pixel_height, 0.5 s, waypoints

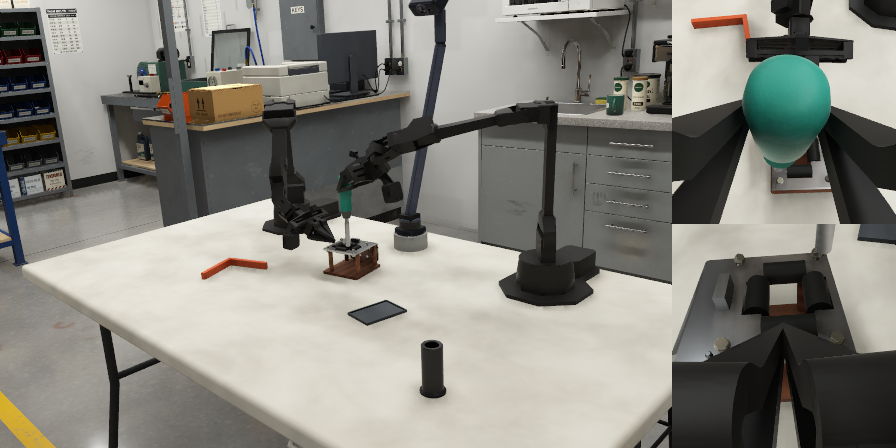R -47 549 1717, 71 47 -53, -60 0 -80, 0. L -1 388 1644, -60 62 50, 64 0 77, 34. Camera 632, -2 28 96, 100 6 0

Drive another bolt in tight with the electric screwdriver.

R330239083500500500500 L344187243500500500490
